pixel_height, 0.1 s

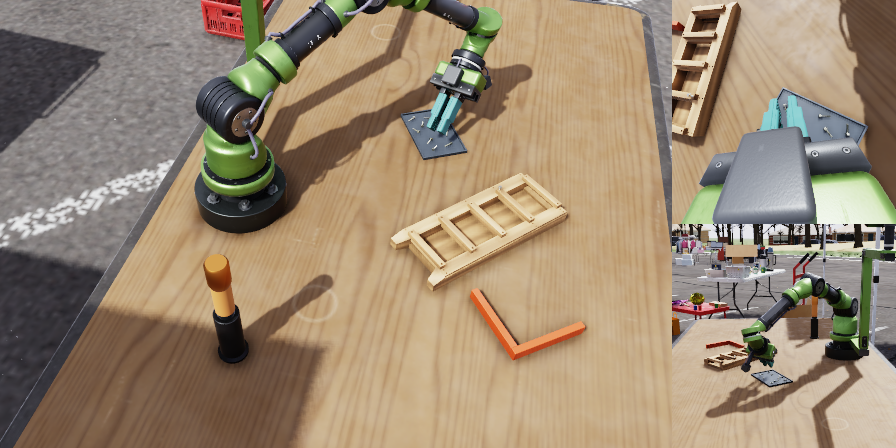R 216 836 1026, -41 67 -63, -78 10 62, 13. Camera 888, 1 74 67, 100 -1 0

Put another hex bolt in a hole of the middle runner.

R432126041498491513500
